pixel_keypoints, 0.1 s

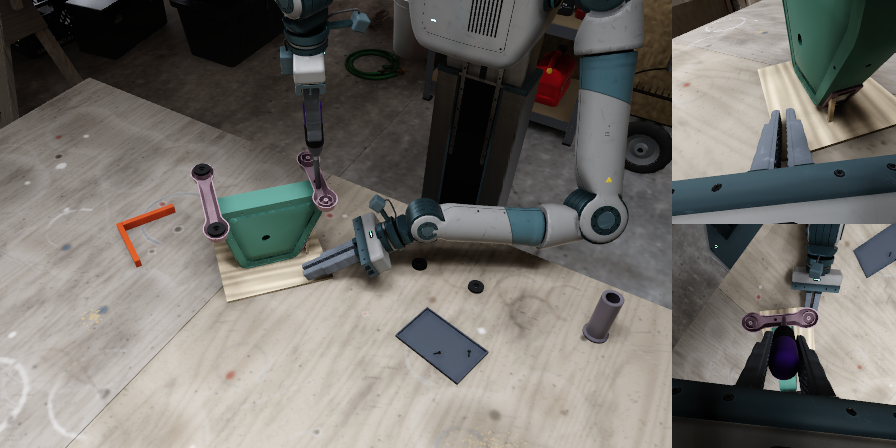R -39 -173 1088, 3 64 76, 5 76 -65, 32. L -54 96 1267, -89 40 24, -11 -69 71, 8. Base. Camera 976, 0 -72 -70

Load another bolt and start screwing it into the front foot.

R479271498476345494484367501 L525546513476573519477592516 B500500500
